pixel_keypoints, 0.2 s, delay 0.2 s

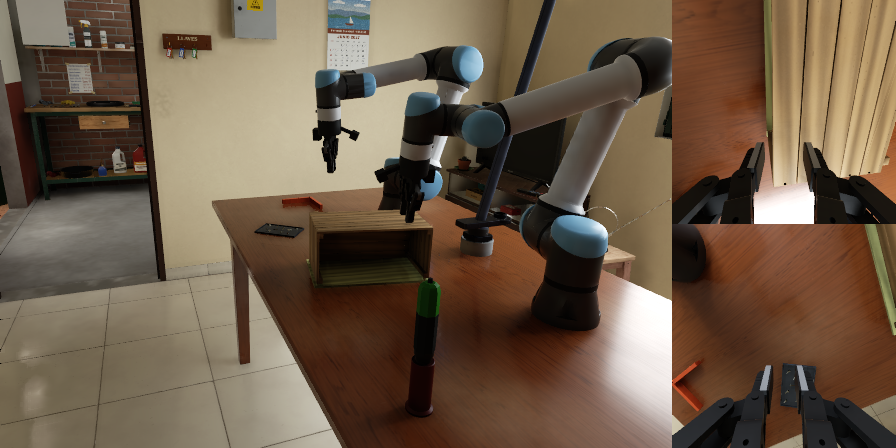R -15 -196 1593, 4 91 41, -24 40 -88, 22. L 185 -36 1253, -6 88 47, -18 -47 86, 39. Camera 561, 2 -95 -31

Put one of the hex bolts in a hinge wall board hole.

R469389496472435504475443505 L590391451578455449589469447
